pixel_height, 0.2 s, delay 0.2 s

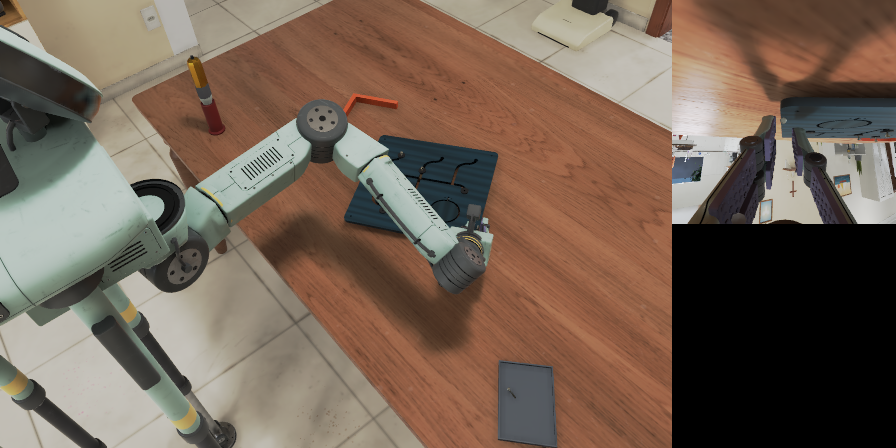R 194 963 780, 28 54 79, -94 0 34, 16. Base. Camera 1014, -8 76 65, 99 11 0

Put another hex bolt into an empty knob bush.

R475232042524500491500 B500500500
